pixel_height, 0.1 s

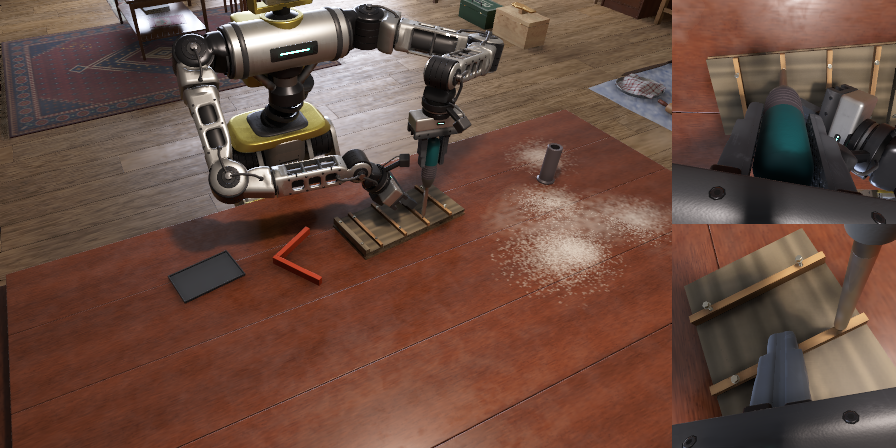R 186 838 1062, 68 70 22, 30 0 -95, 0. L 213 678 1018, 0 100 0, -97 0 -26, 34. Base. Camera 880, 0 65 76, 100 1 0

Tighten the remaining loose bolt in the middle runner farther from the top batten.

R410204036500500502500 L430160197500500500466 B500500500
